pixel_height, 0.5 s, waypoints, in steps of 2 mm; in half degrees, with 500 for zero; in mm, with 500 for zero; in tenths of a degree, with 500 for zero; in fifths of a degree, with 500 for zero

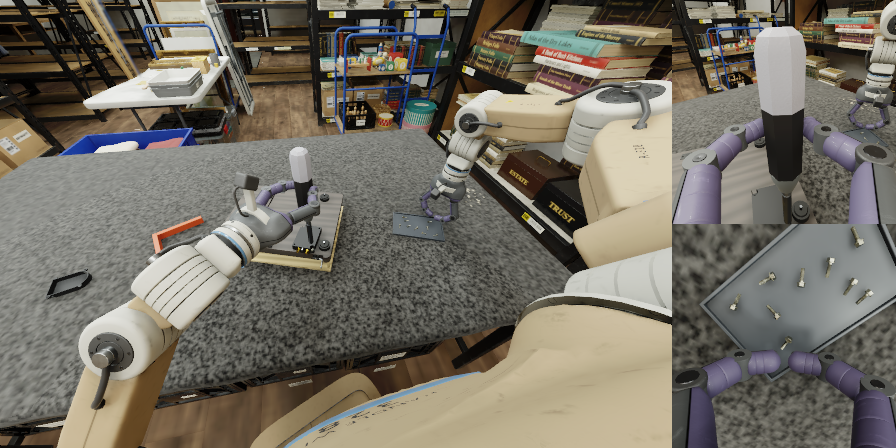R 295 479 489, -7 100 -4, -64 -2 77, 5, tips 0 -11 130, 0 11 130. L -62 250 331, 43 12 89, 90 -1 -43, 25, tips 0 21 145, 0 -21 146. Base. Head -29 46. Camera 1260, 0 72 70, 100 0 0

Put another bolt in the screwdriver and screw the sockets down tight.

R432217391500498500500t500500500i500499500 L301188505500500500485t500471486i500543474 B500500500
